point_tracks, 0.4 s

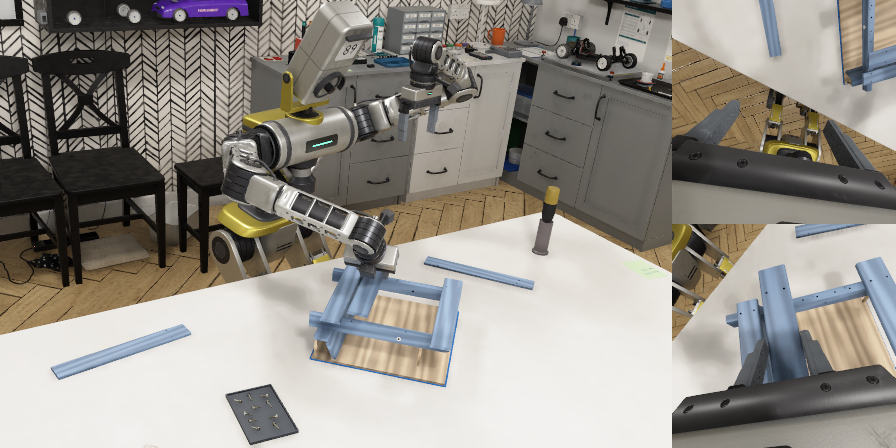R 86 107 1663, 11 40 91, 97 17 -20, 43. L 207 -235 1889, -7 90 42, -69 26 -68, 110. Base. Camera 944, 7 -90 -42
0: (369.5, 250.8, 1.554)
1: (359.7, 267.8, 1.669)
2: (387.1, 273.0, 1.657)
10: (421.7, 84.9, 1.838)
11: (400.0, 135.7, 1.845)
12: (431.1, 126.5, 1.933)
base: (0.000, 0.000, 0.000)

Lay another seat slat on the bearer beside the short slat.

0: (369.1, 254.5, 1.562)
1: (361.2, 271.5, 1.676)
2: (384.2, 275.8, 1.666)
10: (421.6, 85.1, 1.838)
11: (400.0, 135.8, 1.845)
12: (431.1, 126.7, 1.933)
